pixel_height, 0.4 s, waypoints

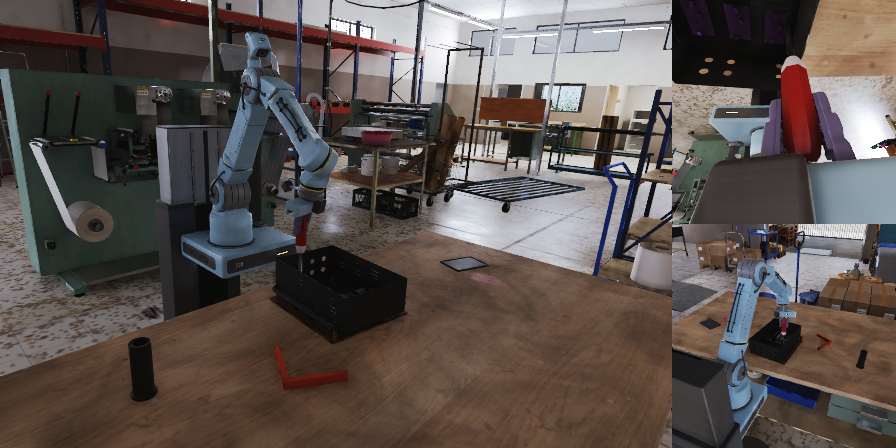R -73 334 1107, -18 98 11, -51 0 -86, 27. Base. Camera 559, 1 28 96, 100 -4 0

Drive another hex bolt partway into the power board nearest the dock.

R302227223500500500474 B500500500
